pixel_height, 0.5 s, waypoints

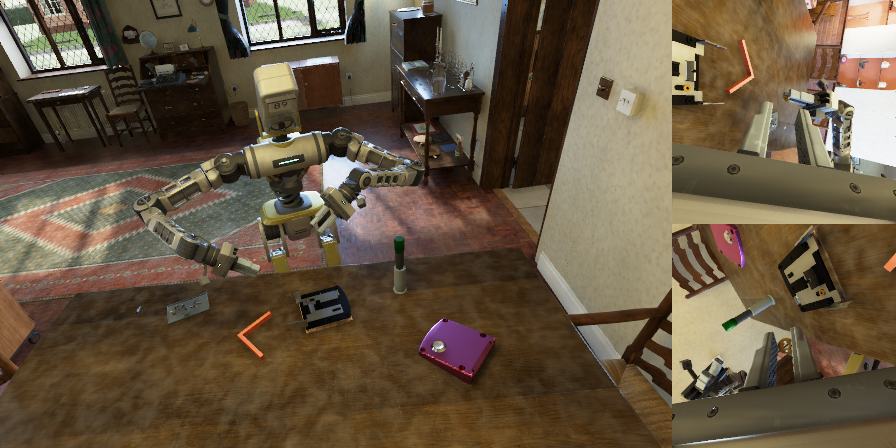R -343 763 891, 82 57 5, -57 81 15, 16. L -130 670 971, -70 44 -56, -52 -85 -2, 26. Base. Camera 987, -6 57 82, 99 11 0

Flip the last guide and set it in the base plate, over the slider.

R283252261564509494490 L316226314500500500500 B500500500
